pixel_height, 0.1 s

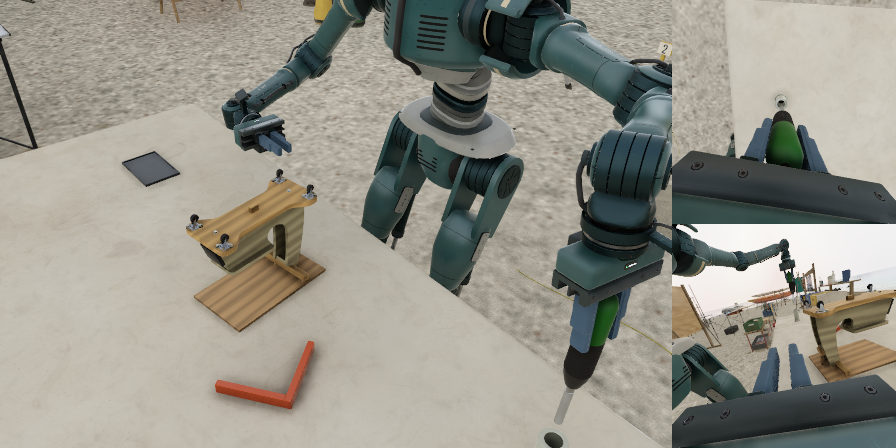R -120 634 1136, 60 0 -80, -80 -1 -60, 15. L 294 493 456, 6 99 -12, -89 0 -46, 34. Base. Camera 800, 0 60 80, 100 0 0

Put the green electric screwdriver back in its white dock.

R281147166500500500500 L594333304500493500466
